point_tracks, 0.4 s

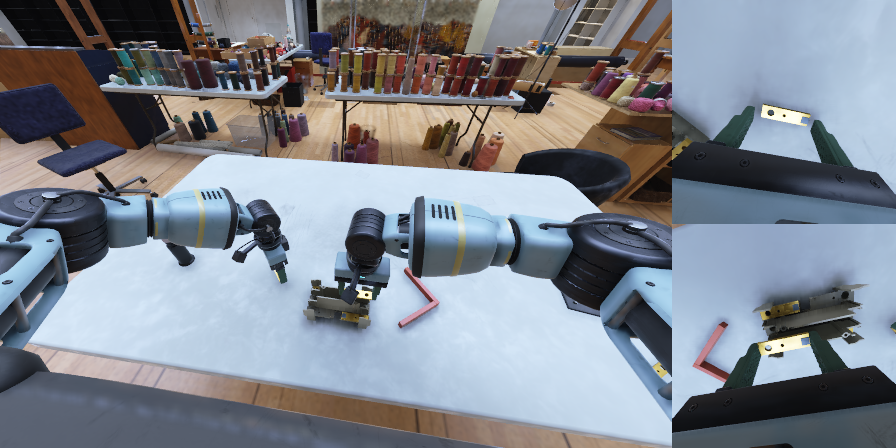R 54 165 543, -1 71 71, -99 -11 10, 67. L -177 135 682, 0 72 70, -51 -60 62, 79. Base. Head 7 45. Camera 601, 0 -71 -70
0: (361.8, 262.1, 0.458)
1: (375.3, 293.6, 0.539)
2: (339.3, 288.5, 0.548)
10: (268.9, 241.3, 0.599)
11: (271.6, 255.9, 0.713)
12: (282.9, 279.6, 0.652)
base: (0.000, 0.000, 0.000)
head: (0.129, 0.781)

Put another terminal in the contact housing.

0: (360.9, 266.1, 0.470)
1: (373.0, 296.0, 0.550)
2: (341.9, 291.6, 0.559)
